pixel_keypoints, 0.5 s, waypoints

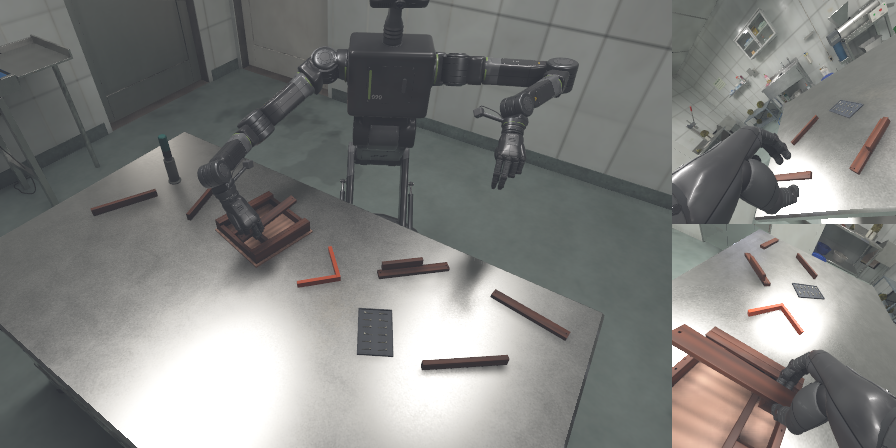R -259 15 1407, 0 51 86, 70 62 -36, 21, tips 14 29 124, 23 65 125, 6 66 125, -10 43 56, -22 42 51. L 458 -120 1287, -9 90 42, 26 -39 88, 36, tips 15 -22 125, 24 -72 125, 7 -73 125, -10 -40 66, -21 -39 60. Base. Camera 1059, 1 -73 -68

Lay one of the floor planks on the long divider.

R410481506415506505421514509t503529489i498485495m500487494r500500500l501500500 L669374500658432497659439503t500500500i500500500r500499499l500500500 B500500500
